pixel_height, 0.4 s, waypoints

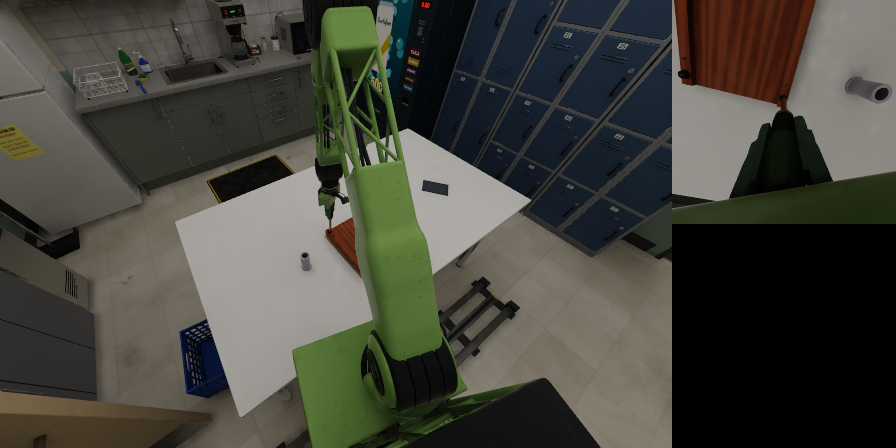R -26 777 714, 0 100 0, -41 0 -91, 27. Base. Head -19 50. Camera 964, 0 77 64, 100 0 0

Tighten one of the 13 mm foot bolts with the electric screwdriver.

R329212187500500500473 E501500
